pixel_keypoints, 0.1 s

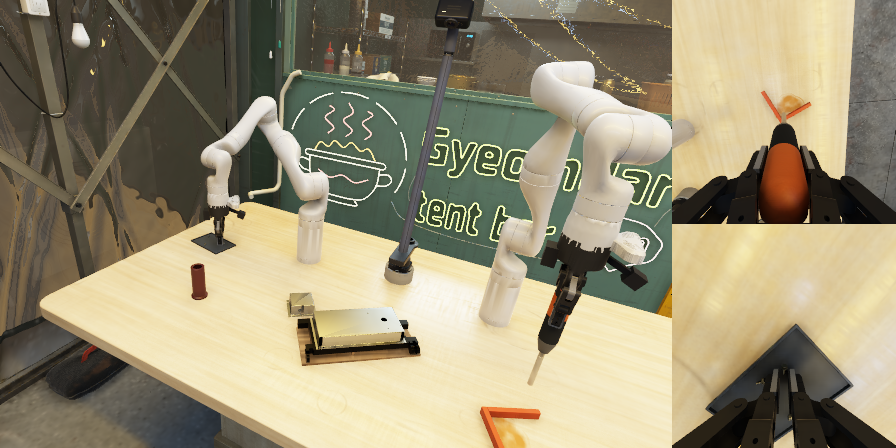R -441 54 1467, -8 90 42, 18 43 -89, 9. L 403 155 697, -8 90 42, -50 33 -80, 35. Camera 1484, 8 -91 -42

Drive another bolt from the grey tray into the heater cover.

R383476500384518497384521504 L743538499720634505721616494
